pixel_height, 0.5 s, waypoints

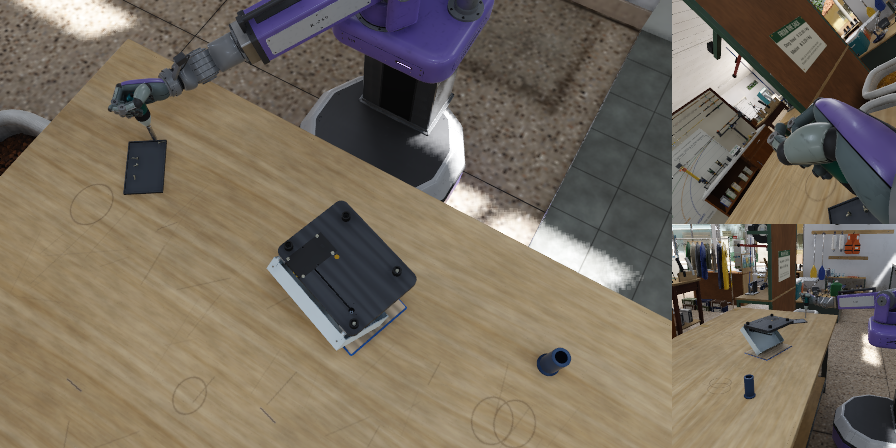R -491 1096 719, -27 0 -96, -96 -9 27, 0, tips 35 65 102, 18 32 74, 6 29 74, -8 26 68, -19 28 69. Base. Camera 1300, -2 92 39, 100 2 0

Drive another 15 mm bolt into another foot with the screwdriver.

R119121192502504498500t499501500i500499499m500500500r500500496l503500483 B500500500
